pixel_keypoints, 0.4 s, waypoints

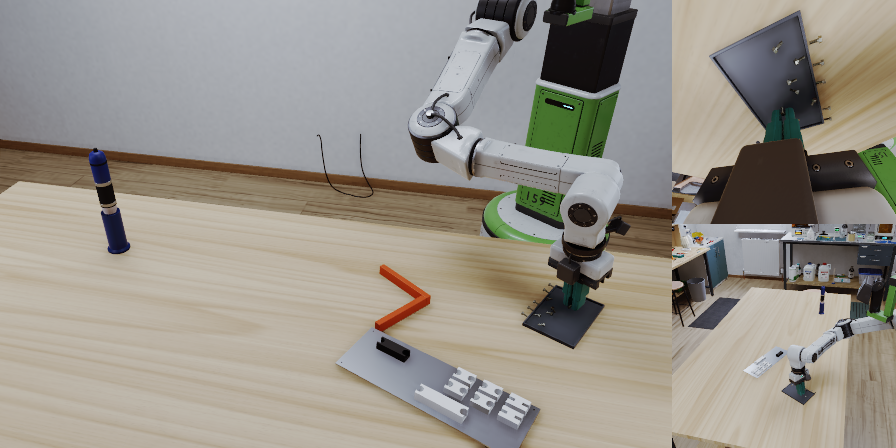R 443 140 1082, 14 78 61, -62 -41 67, 6. Base. Camera 721, 0 -85 -53

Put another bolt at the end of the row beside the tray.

R736534491730609496718604488
